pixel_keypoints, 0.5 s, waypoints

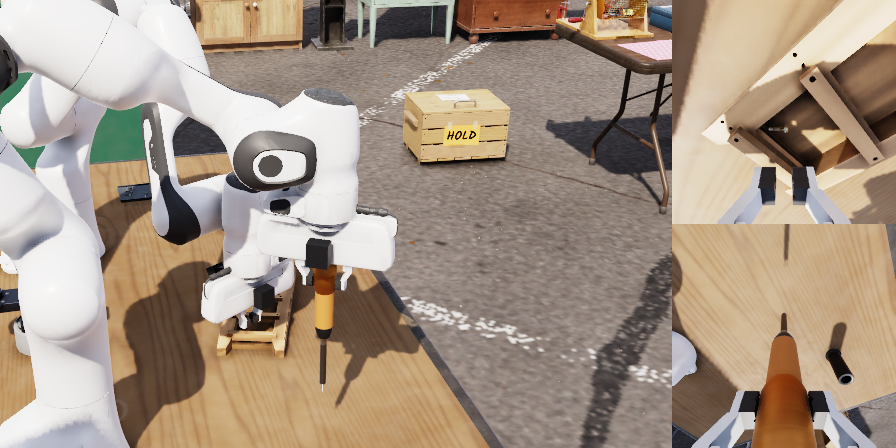R -16 81 1319, -2 90 44, 97 13 -20, 34. L -161 177 1668, -2 90 43, 68 -30 67, 11. Camera 940, 2 -90 -43

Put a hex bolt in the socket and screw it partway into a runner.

R490470500481578497495581502 L411552505420634501403637510
